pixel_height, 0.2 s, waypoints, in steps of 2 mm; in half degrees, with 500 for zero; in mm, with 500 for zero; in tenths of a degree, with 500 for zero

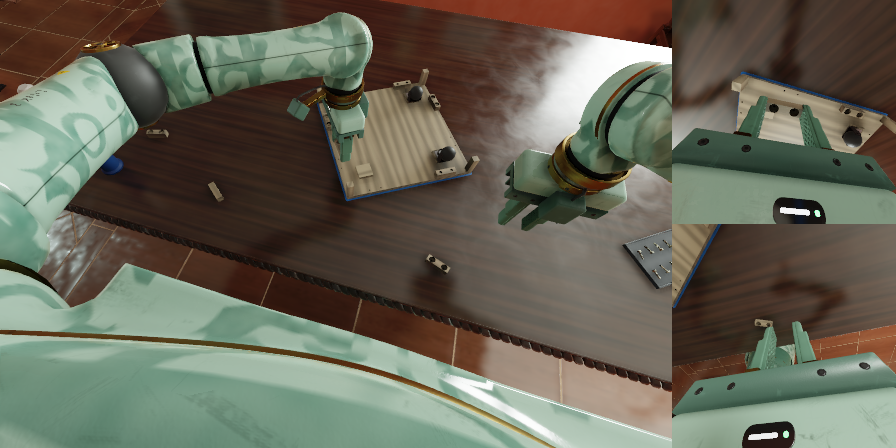R 277 396 201, 0 100 1, 96 0 -29, 24. L 11 473 411, 0 100 -1, -29 1 96, 46. Base. Camera 1321, 0 90 44, 100 0 0

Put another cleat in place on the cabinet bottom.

R516218462 L340143419502506500490
